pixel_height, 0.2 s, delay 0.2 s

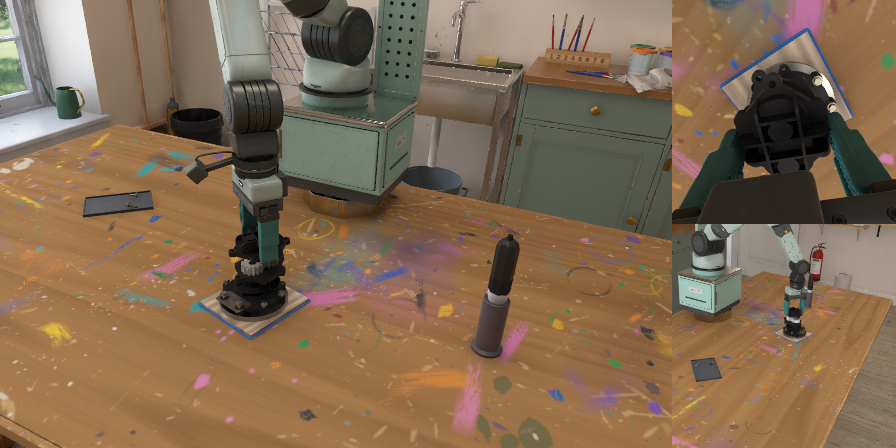R -111 430 744, 0 100 0, 47 0 -88, 73. Camera 545, 2 47 88, 100 -3 0

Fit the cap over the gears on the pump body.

R258240115500467499490
